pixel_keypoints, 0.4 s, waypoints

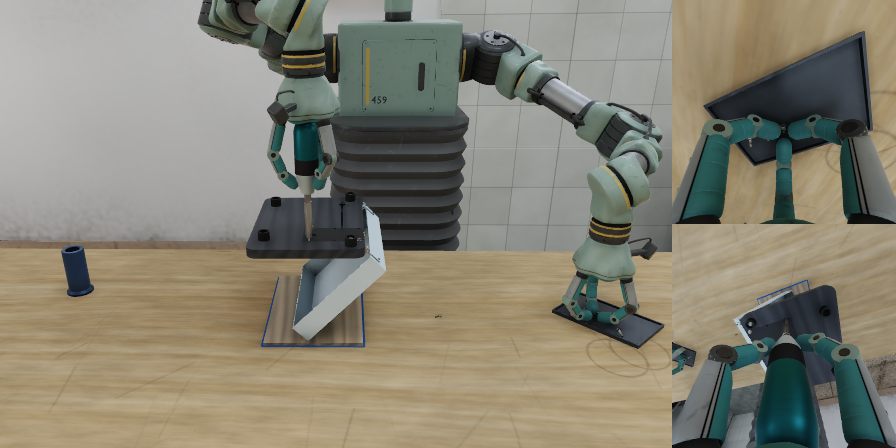R -38 -69 840, 4 92 40, -63 -29 72, 23, tips 0 -19 146, 21 11 147, -11 9 146. L 440 161 970, 1 93 37, 72 25 -64, 11, tips 0 14 132, 11 -6 132, -12 -7 132. Base. Camera 515, -1 -93 -37

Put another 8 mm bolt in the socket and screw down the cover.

R470308500479433507468427494t500525485i467479477m528483476 L766545501759642505748637497t500495497i493504495m507504495 B500500500
